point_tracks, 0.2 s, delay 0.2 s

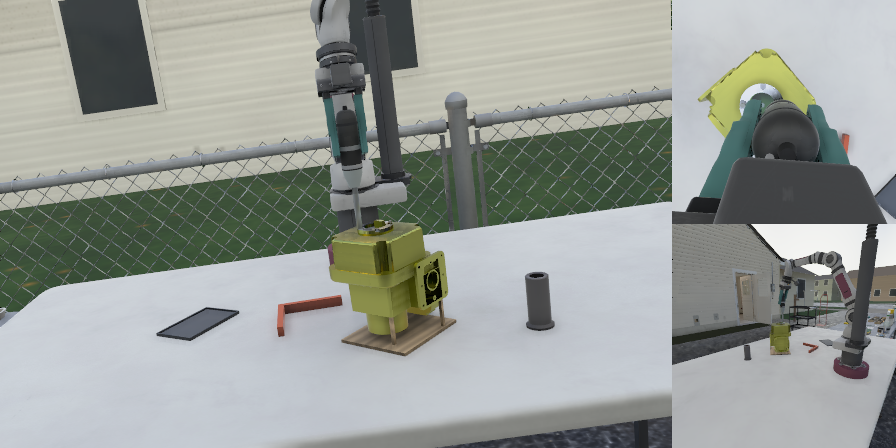R 24 -127 1191, 14 99 -9, -99 14 -2, 35. Camera 1258, -14 -96 -23
0: (339.1, 78.0, 1.202)
1: (365.3, 145.0, 1.191)
2: (332.7, 149.4, 1.190)

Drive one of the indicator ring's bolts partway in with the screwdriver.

0: (338.9, 68.0, 1.199)
1: (362.9, 135.3, 1.189)
2: (336.1, 139.2, 1.188)
